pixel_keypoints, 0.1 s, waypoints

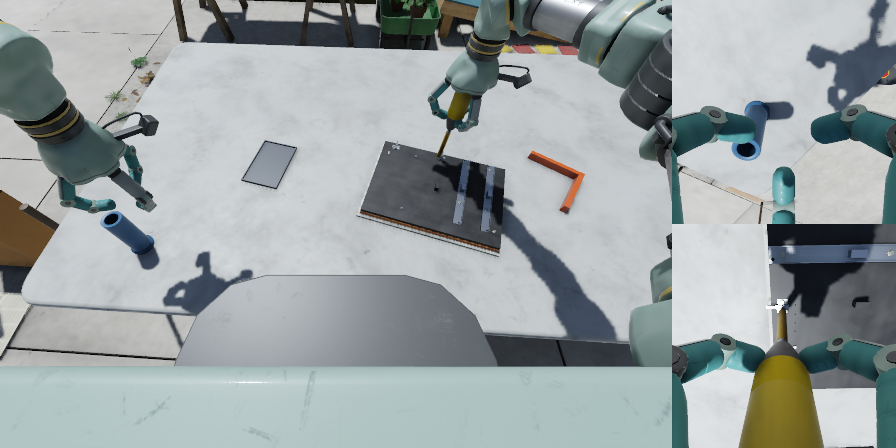R 263 -232 658, -1 52 85, -77 54 -34, 28, tips 0 -23 131, 18 10 131, -19 10 132. L -344 -42 494, 0 52 85, 88 40 -24, 44, tips 0 30 132, 26 -15 133, -26 -15 133. Base. Head 0 59. Camera 1341, 0 -52 -86

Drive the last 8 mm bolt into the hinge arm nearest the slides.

R636270508622346496607347519t499521486i479488483m526483477 L244383503309472503285452501t500500500i500500500m501500500 B500500501 E504500
